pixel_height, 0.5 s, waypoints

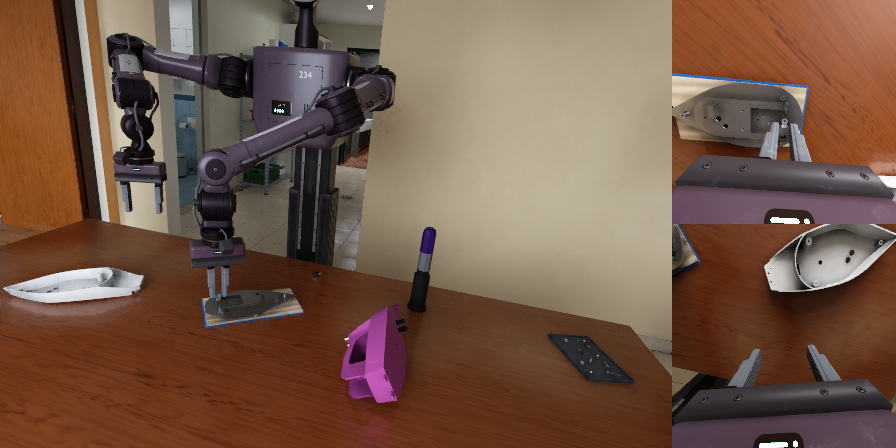R -479 321 948, 0 100 0, -100 0 -9, 65. L -231 440 756, -1 100 0, -92 -1 -38, 14. Base. Camera 493, 3 32 95, 100 -8 0

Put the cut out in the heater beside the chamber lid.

R143207172 L217293044500500500486 B500500500
